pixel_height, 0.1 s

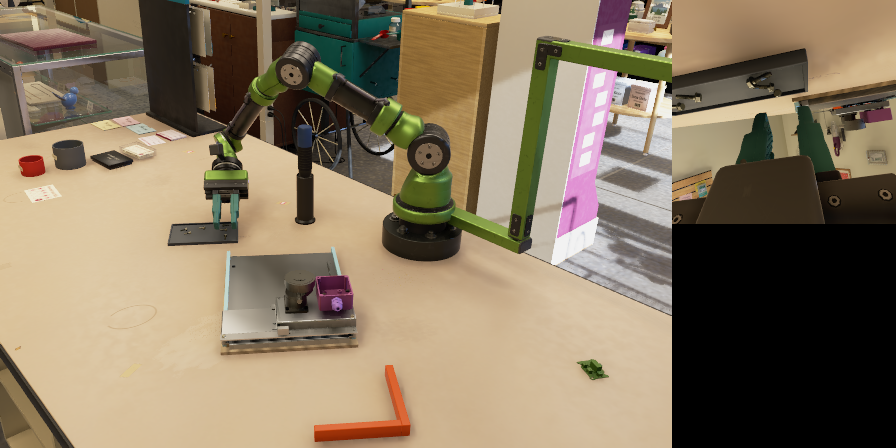R -227 619 1280, 7 53 -84, 100 0 8, 26. Camera 658, 1 44 90, 100 -2 0

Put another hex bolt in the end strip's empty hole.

R225226027500501500487
